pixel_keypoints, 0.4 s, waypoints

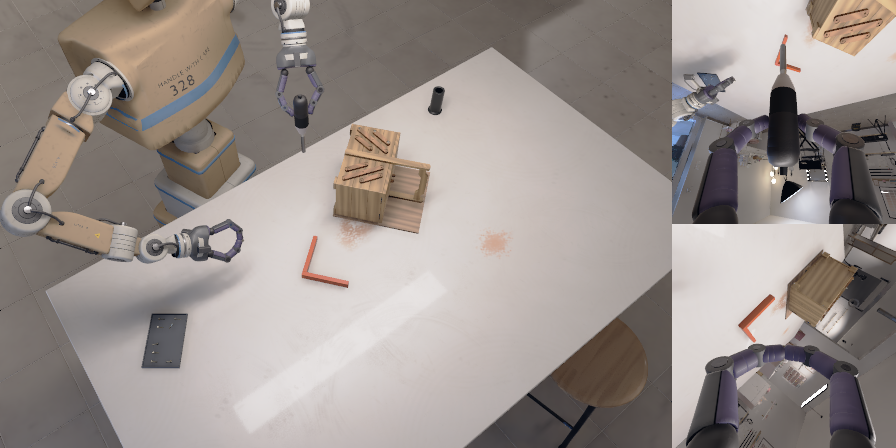R -241 39 1433, 83 -8 55, 15 -92 -36, 0, tips 0 -6 129, 0 6 130. L -84 -276 1332, 8 94 34, 99 -12 11, 28, tips 0 22 145, 0 -23 146. Base. Camera 2135, 0 -55 -84

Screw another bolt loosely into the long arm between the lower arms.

R384497536429479510427469515t500502498i500497498 L436276479451352480437355480t500472488i500541478 B500499500
